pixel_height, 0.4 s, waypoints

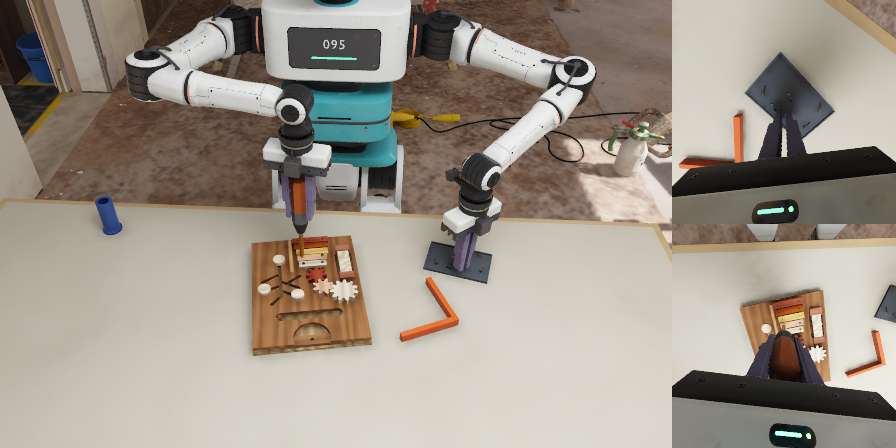R -76 803 960, 0 100 0, 97 0 -23, 33. L 290 945 947, 0 100 1, 83 0 56, 8. Base. Camera 975, 0 66 75, 100 0 0

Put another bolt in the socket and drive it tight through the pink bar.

R298211173501500499490 L461262030500500501501 B500500500
